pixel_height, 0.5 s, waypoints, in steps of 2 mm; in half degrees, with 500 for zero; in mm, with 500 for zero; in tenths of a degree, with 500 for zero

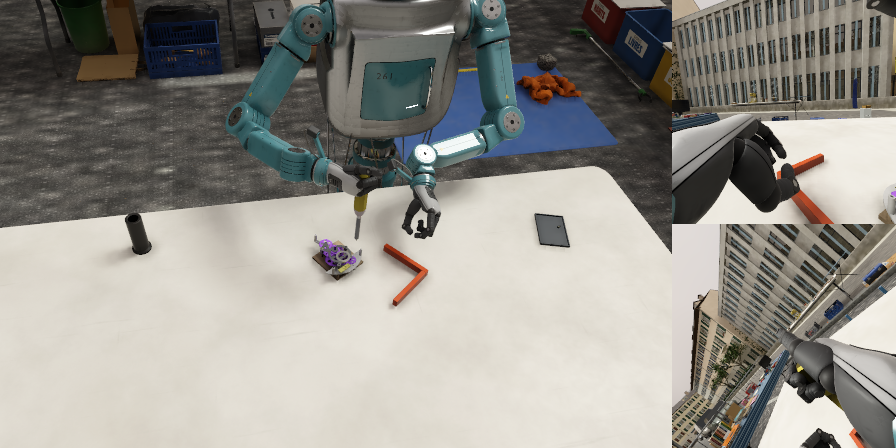R 150 830 953, 97 -10 24, 24 2 -97, 0, tips 67 95 80, 22 38 68, 5 34 58. L 230 1041 952, -40 65 -64, -56 38 74, 3, tips 18 -34 107, 19 -61 108, 7 -43 74. Base. Camera 1876, 3 72 69, 100 -4 0

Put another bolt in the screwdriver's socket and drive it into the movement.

R376173513490496500500t497502500i501502493m500504497 L401241421492513462501t500500500i500500500m500500500
